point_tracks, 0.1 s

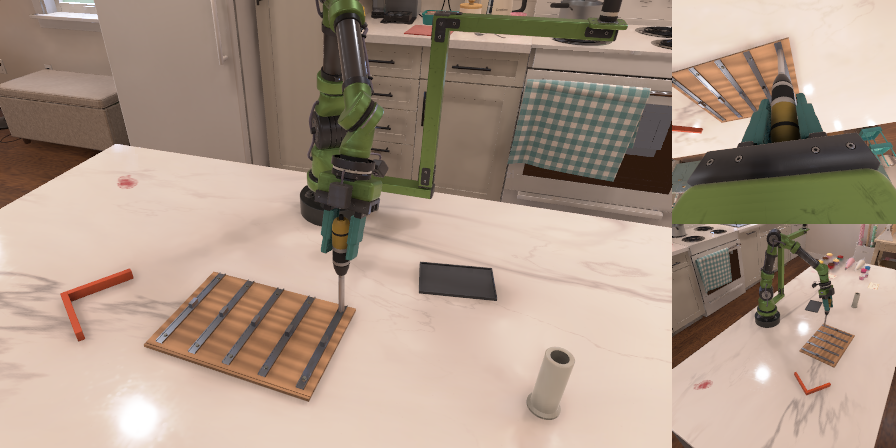R 6 40 816, -15 95 27, 90 24 -36, 35. Camera 632, -1 -84 -54
0: (349.9, 176.8, 0.784)
1: (324.1, 242.8, 0.826)
2: (353.8, 251.2, 0.806)

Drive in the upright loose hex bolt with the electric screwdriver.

0: (349.8, 178.7, 0.787)
1: (333.3, 247.2, 0.822)
2: (344.1, 250.2, 0.815)
